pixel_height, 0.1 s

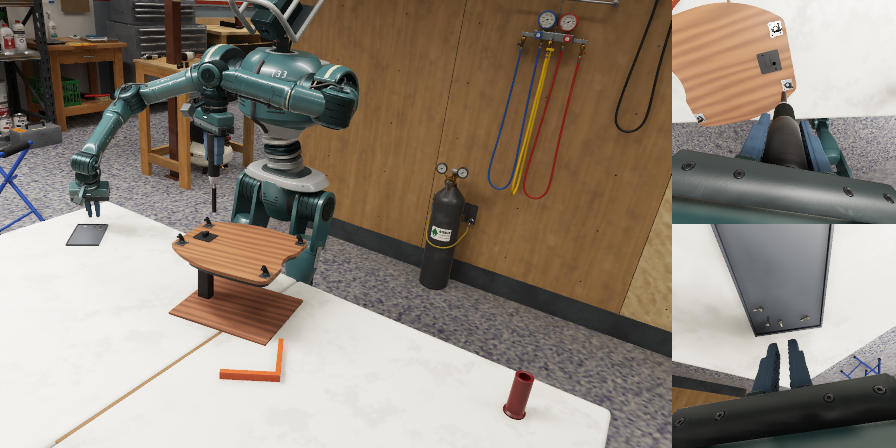R -719 757 1594, -9 93 35, -96 0 -27, 12. L -269 434 1301, 0 100 0, -68 0 73, 35. Base. Camera 808, 4 41 91, 100 -10 0

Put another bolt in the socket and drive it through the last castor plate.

R093212051 L213156375500500500486 B500500500
